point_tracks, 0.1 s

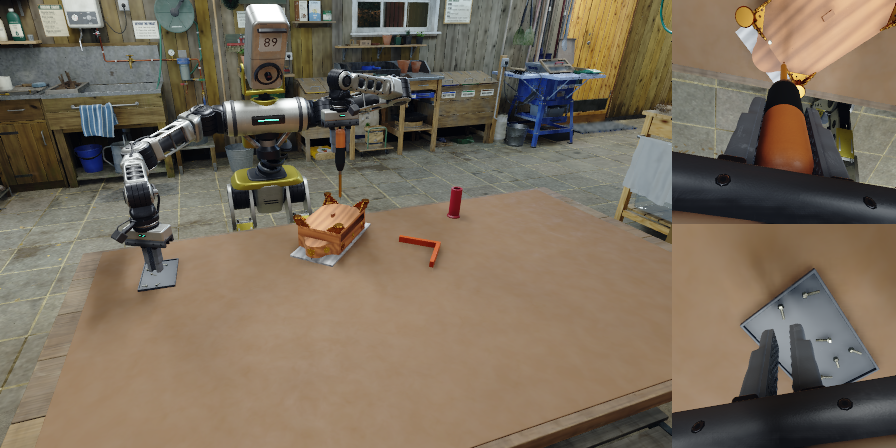R -486 115 1119, 1 90 43, -99 -6 14, 12. L 13 -245 1340, 1 90 43, -96 13 -25, 33. Base. Camera 1407, 0 -90 -44
0: (145.3, 225.8, 1.067)
1: (160.1, 266.2, 1.117)
2: (149.0, 265.4, 1.121)
10: (338.9, 108.9, 1.288)
11: (331.2, 147.6, 1.333)
12: (346.9, 146.3, 1.347)
base: (0.000, 0.000, 0.000)

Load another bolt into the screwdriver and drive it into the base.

0: (145.7, 227.5, 1.069)
1: (160.9, 267.9, 1.119)
2: (148.9, 266.9, 1.124)
10: (339.0, 109.3, 1.288)
11: (336.1, 147.5, 1.338)
12: (342.1, 147.0, 1.343)
